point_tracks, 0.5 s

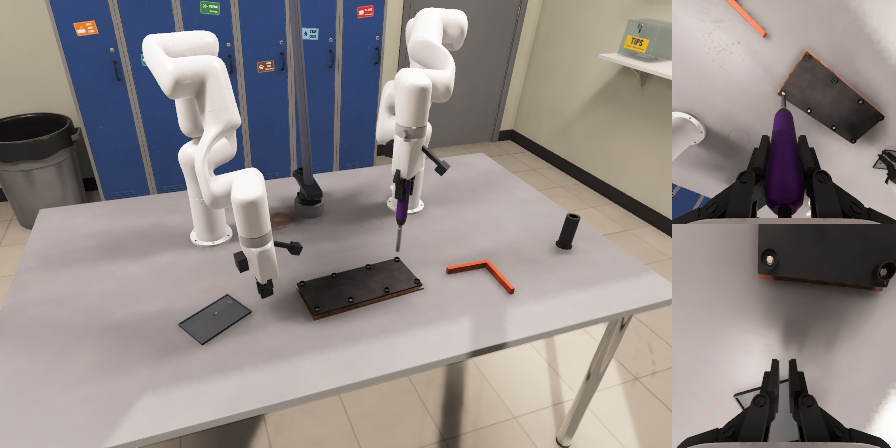R -176 155 1158, 4 82 58, 49 49 -73, 10. L 177 -92 1212, -2 85 53, -53 44 -73, 30. Camera 816, 2 -84 -54
0: (256.9, 247.6, 1.089)
1: (261.4, 282.3, 1.169)
2: (266.0, 289.3, 1.147)
10: (408.1, 143.9, 1.149)
11: (399.3, 191.1, 1.194)
12: (407.4, 183.7, 1.230)

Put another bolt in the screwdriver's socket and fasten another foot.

0: (219.0, 254.7, 1.069)
1: (216.4, 292.6, 1.137)
2: (219.9, 300.1, 1.115)
10: (408.1, 143.5, 1.148)
11: (401.8, 188.5, 1.204)
12: (405.1, 185.5, 1.219)
